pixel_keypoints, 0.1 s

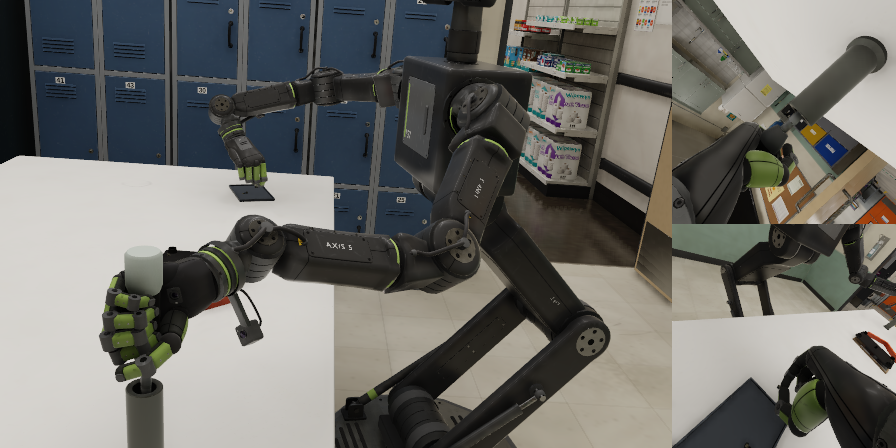R -209 -96 1728, 7 91 41, 61 29 -74, 0, tips 18 40 106, 19 53 108, 7 45 64, -10 42 58, -22 41 52. L -195 131 621, 4 38 -92, 99 -13 -1, 0, tips 35 -62 104, 20 -37 70, 5 -38 71, -10 -33 69, -22 -33 68. Base. Camera 507, 7 -95 -31

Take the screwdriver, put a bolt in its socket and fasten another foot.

R414379500418443500422446500t500504498i501497498m500500500r500500501l500500500 L320569485303654483282658483t500498499i501493488m500494485r499491483l501491478 B500500500
